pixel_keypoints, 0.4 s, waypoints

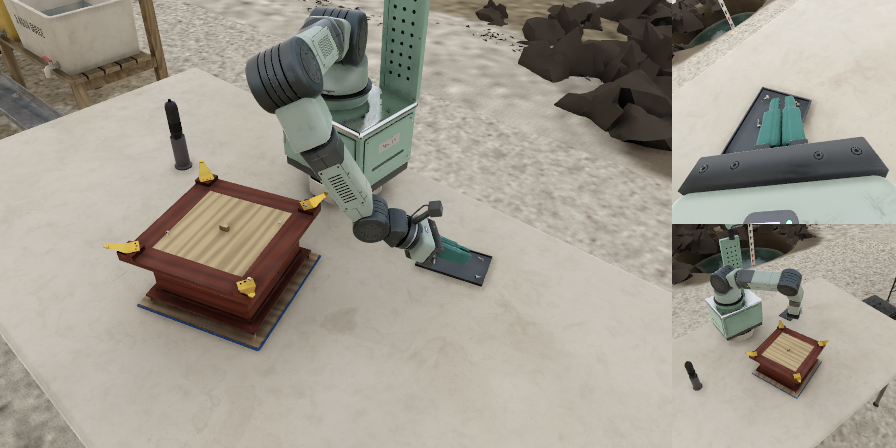R 263 65 1122, 88 34 34, 6 62 -78, 6. Camera 1583, 0 -77 -64

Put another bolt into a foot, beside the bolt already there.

R563449441606488449611492450
